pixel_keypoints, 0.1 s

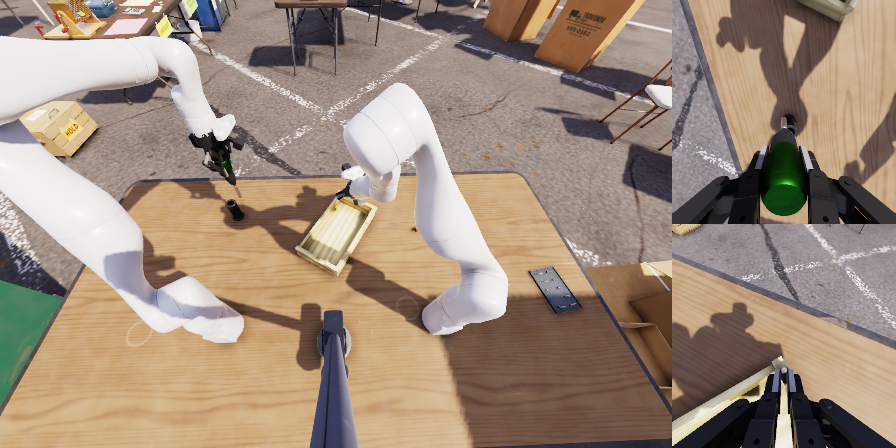R 37 -126 941, -31 -5 95, 87 -42 26, 6. L -355 -184 768, 0 54 84, -14 83 -54, 33. Camera 1573, 0 -54 -84

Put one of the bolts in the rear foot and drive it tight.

R520447501503454498513448503 L372365499388416511390410488
